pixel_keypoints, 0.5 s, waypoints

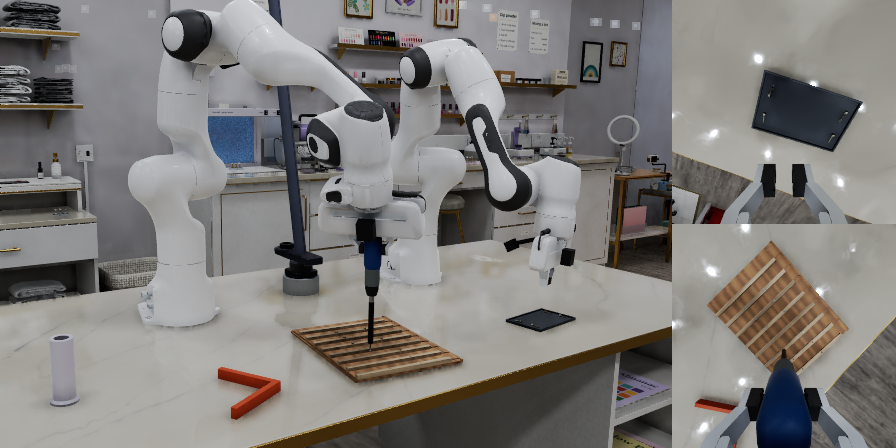R 71 46 1324, 8 87 49, 96 7 -27, 34. L 490 131 1604, -10 98 16, 54 -8 84, 14. Camera 509, 1 -98 -17

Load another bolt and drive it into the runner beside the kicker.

R532450500530532496540533503 L732543528731613527724618531
